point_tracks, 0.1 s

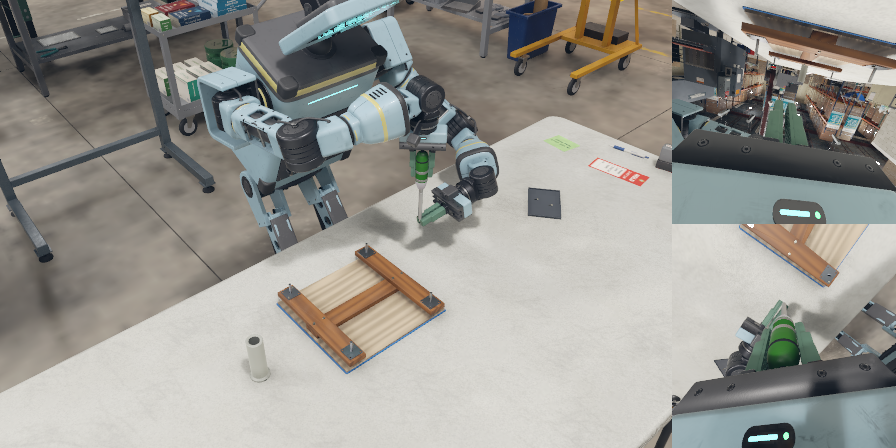R 214 -132 1543, 5 80 60, -99 -6 16, 31. L 231 -12 1640, -83 50 -25, 51 50 -70, 5. Base. Camera 1122, -4 -80 -60
0: (422.5, 127.3, 1.471)
1: (431.2, 170.6, 1.539)
2: (410.4, 169.7, 1.547)
10: (457.5, 196.6, 1.670)
11: (425.0, 221.0, 1.631)
12: (419.2, 216.3, 1.649)
base: (0.000, 0.000, 0.000)

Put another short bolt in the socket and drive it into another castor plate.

0: (422.5, 126.9, 1.471)
1: (424.8, 169.9, 1.541)
2: (416.7, 169.6, 1.544)
10: (457.4, 196.6, 1.671)
11: (426.2, 222.0, 1.628)
12: (418.0, 215.3, 1.653)
